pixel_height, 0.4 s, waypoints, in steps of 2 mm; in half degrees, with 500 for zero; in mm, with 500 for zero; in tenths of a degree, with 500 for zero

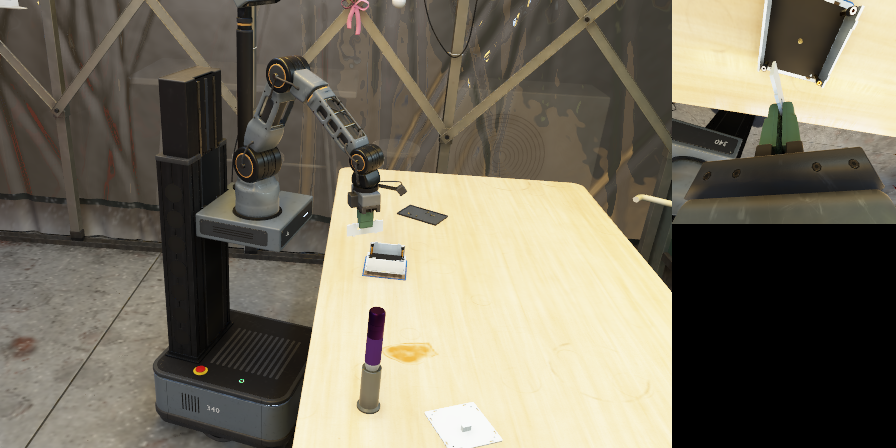R 119 720 1608, 6 100 3, 30 1 -95, 3. Base. Camera 1613, 2 41 91, 100 -5 0

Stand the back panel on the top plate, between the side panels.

R364217452506560500502 B500500500
